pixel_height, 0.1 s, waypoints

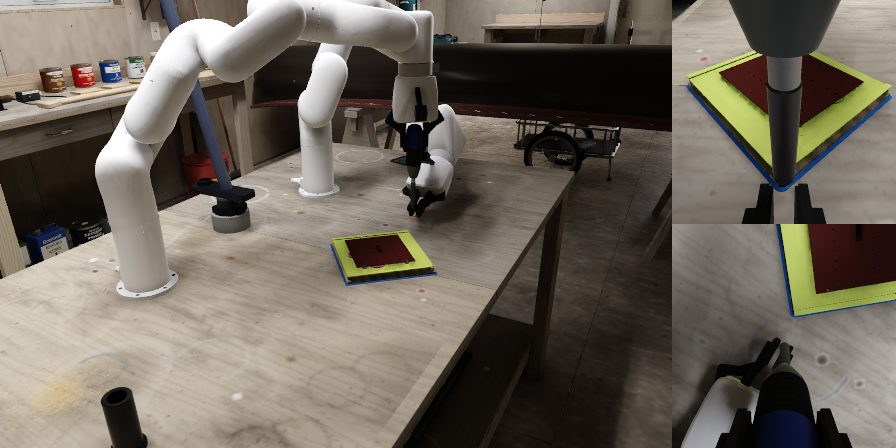R 171 318 1230, 0 100 0, -100 0 -1, 36. L 185 495 1252, -47 45 -76, -85 -1 53, 12. Camera 555, -2 39 92, 100 4 0

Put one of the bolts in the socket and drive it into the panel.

R407136247500499500484 L416205062500500500501
